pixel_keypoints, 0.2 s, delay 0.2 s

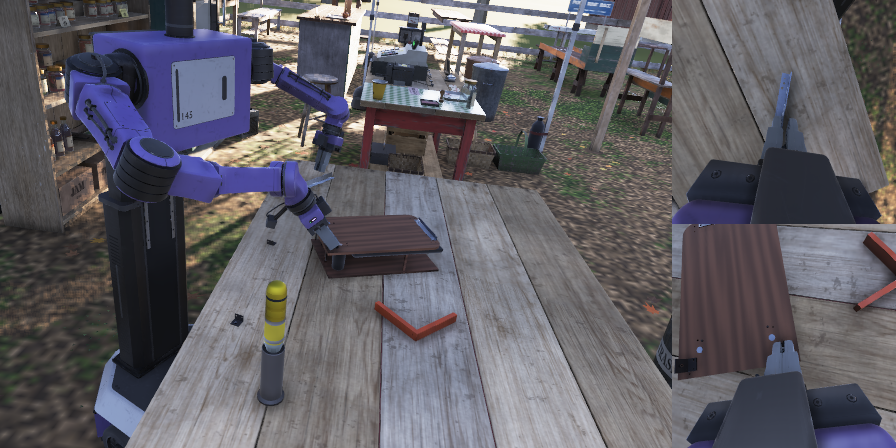R -10 44 1239, 50 69 52, 27 45 -85, 4. L -57 -198 1798, -30 94 17, -79 -34 51, 9. Base. Camera 685, 10 -89 -45

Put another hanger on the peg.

R469474501494522503496531498 L493366500479412501487418498 B500500500
